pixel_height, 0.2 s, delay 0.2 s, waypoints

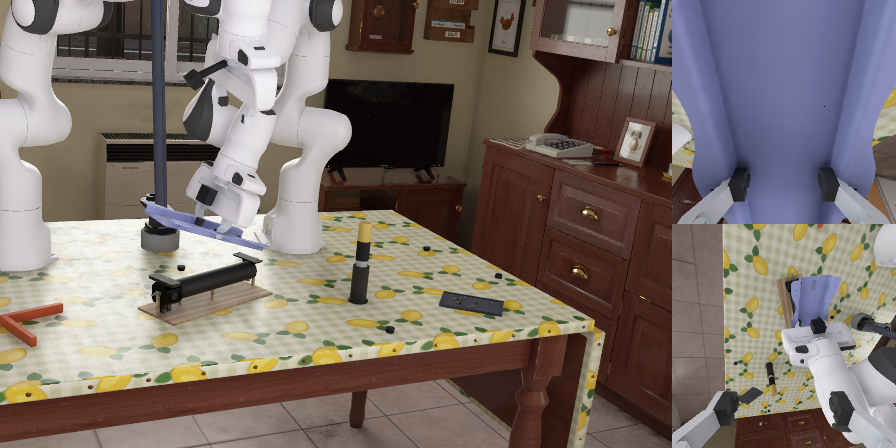R -171 238 1602, -7 97 23, -61 -23 76, 78. L -228 520 1753, -33 93 -16, 68 12 -72, 58. Camera 699, 2 27 96, 100 -9 0

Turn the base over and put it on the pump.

R232149383511451488500 L208242139518490467522
